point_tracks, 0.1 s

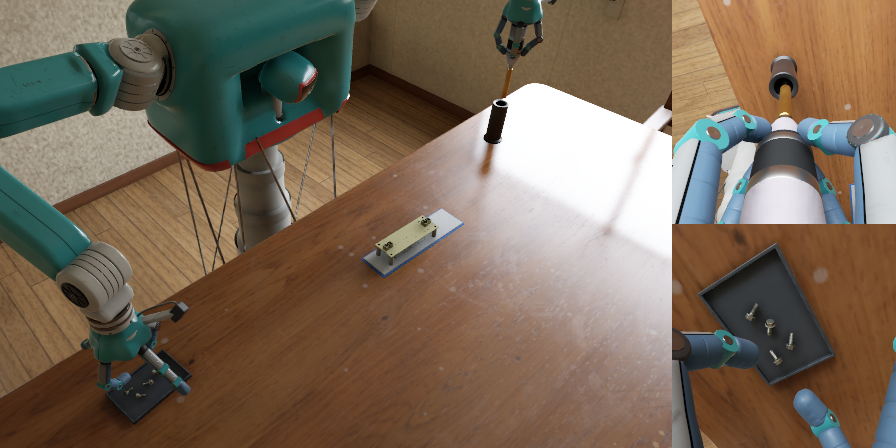R -311 225 861, 0 74 67, -42 61 -67, 34, tips 0 -29 112, 96 0 109, 0 19 112, -94 0 110. L 412 -402 1293, -1 74 68, 96 20 -20, 27, tips 0 21 121, 20 0 122, 0 -20 123, -20 0 123. Base. Camera 816, 1 -74 -67
0: (113.2, 320.7, 0.780)
1: (145.1, 355.5, 0.879)
2: (121.8, 382.9, 0.843)
3: (0.000, -0.029, 0.112)
4: (0.096, 0.000, 0.109)
5: (0.000, 0.019, 0.112)
6: (-0.094, 0.000, 0.110)
10: (525.1, -2.8, 1.212)
11: (523.2, 50.9, 1.289)
12: (502.4, 48.2, 1.298)
13: (0.000, 0.021, 0.121)
14: (0.020, 0.000, 0.122)
15: (0.000, -0.020, 0.123)
16: (-0.020, 0.000, 0.123)
base: (0.000, 0.000, 0.000)

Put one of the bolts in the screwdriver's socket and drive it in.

0: (111.5, 321.0, 0.785)
1: (138.2, 356.8, 0.882)
2: (125.5, 381.6, 0.849)
3: (0.000, -0.023, 0.111)
5: (0.000, 0.014, 0.112)
6: (-0.097, 0.000, 0.108)
10: (525.1, -3.3, 1.212)
11: (520.1, 50.0, 1.289)
12: (505.6, 48.2, 1.296)
13: (0.000, -0.002, 0.106)
14: (-0.022, 0.004, 0.082)
15: (0.000, 0.019, 0.089)
16: (0.022, 0.004, 0.083)
